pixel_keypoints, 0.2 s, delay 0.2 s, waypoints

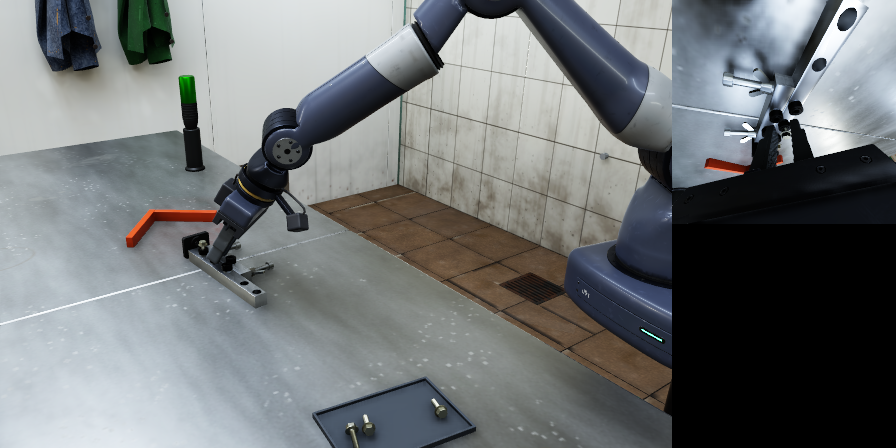R -183 42 968, -51 72 46, -26 38 -89, 20. Base. Camera 1218, 0 -92 -39

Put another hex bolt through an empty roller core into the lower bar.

R418443496388522496378537496 B500500500
